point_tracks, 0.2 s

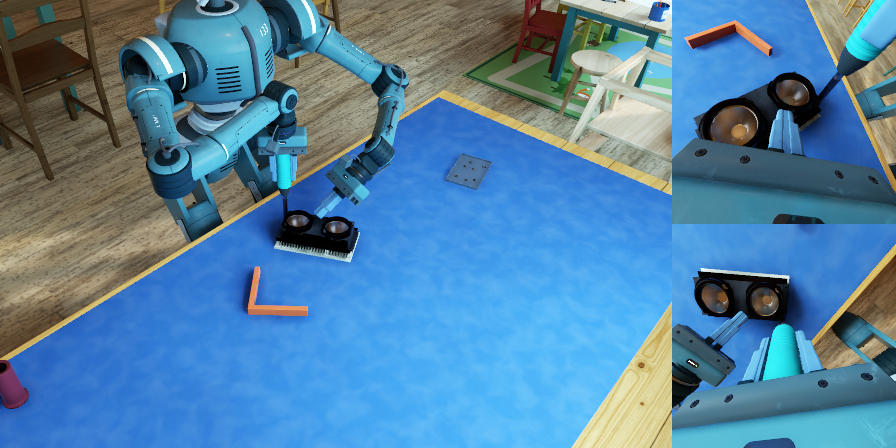R -125 -118 1501, -2 76 65, -100 3 -6, 34. L -39 -30 1553, -70 71 7, -51 -56 65, 0. Base. Camera 1056, 2 -76 -65
0: (280.8, 131.0, 1.424)
1: (294.0, 173.7, 1.503)
2: (271.6, 174.2, 1.500)
10: (353.1, 176.3, 1.545)
11: (317.2, 208.8, 1.560)
12: (321.2, 213.2, 1.547)
base: (0.000, 0.000, 0.000)

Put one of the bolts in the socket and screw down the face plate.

0: (281.3, 132.3, 1.425)
1: (287.4, 175.0, 1.504)
2: (279.1, 175.2, 1.502)
10: (353.0, 177.5, 1.548)
11: (317.3, 210.1, 1.564)
12: (321.4, 214.6, 1.550)
